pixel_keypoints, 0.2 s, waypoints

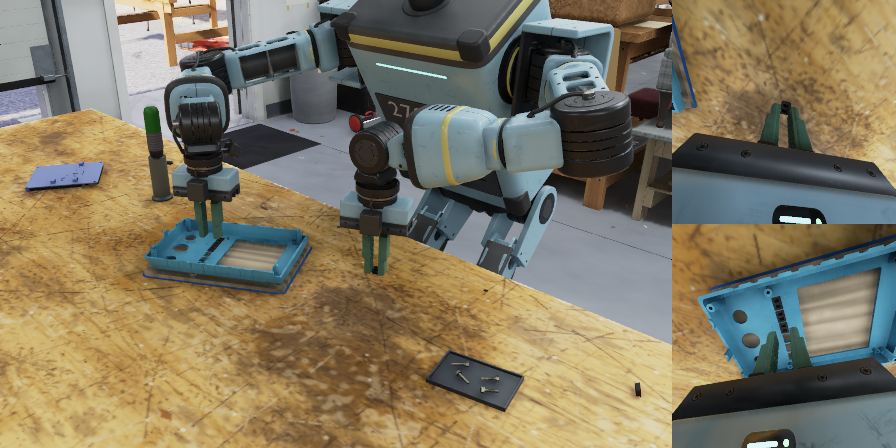R -234 12 1226, 0 90 43, 97 11 -23, 17. L 66 70 1100, 0 90 43, 94 14 -30, 12. Base. Camera 597, -1 -90 -44

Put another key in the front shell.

R368405493364494494383497494 L540438488545540490533536487
